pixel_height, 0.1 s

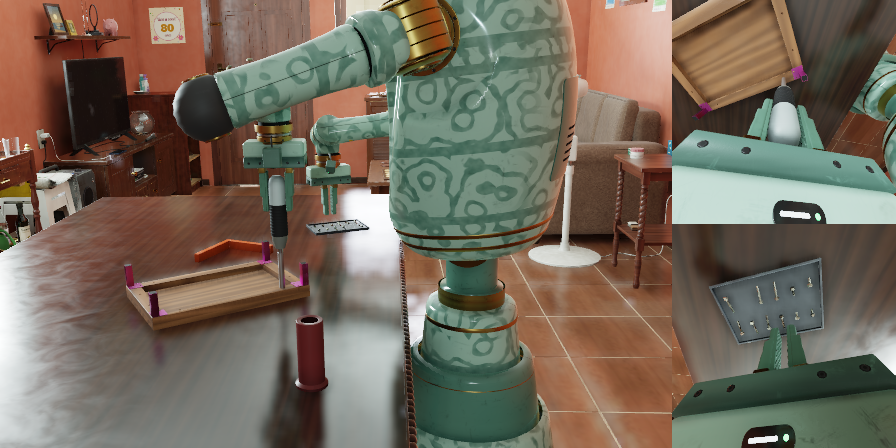R -29 437 1803, 0 100 -1, -95 0 -32, 10. L -117 291 1258, 0 100 2, 100 0 -7, 32. Base. Camera 483, -1 26 97, 100 3 0

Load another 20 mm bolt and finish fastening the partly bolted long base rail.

R329210042 L277206187500500500490 B500500500
